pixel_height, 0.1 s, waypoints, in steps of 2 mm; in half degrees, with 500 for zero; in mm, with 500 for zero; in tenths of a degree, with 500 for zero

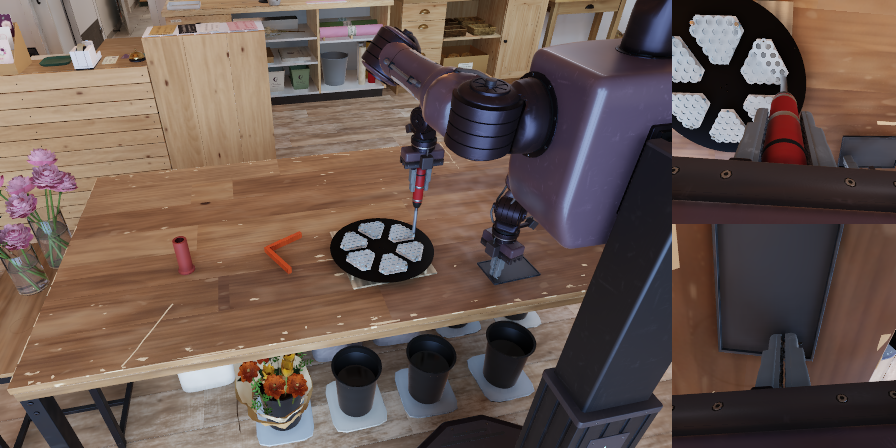R 442 864 989, 0 100 1, 46 0 -89, 2. L 231 678 1149, 0 100 0, 98 0 19, 29. Base. Camera 1644, -1 58 82, 100 1 0

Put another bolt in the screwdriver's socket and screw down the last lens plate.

R494271390499500500498 L417186483500499500471 B500499500
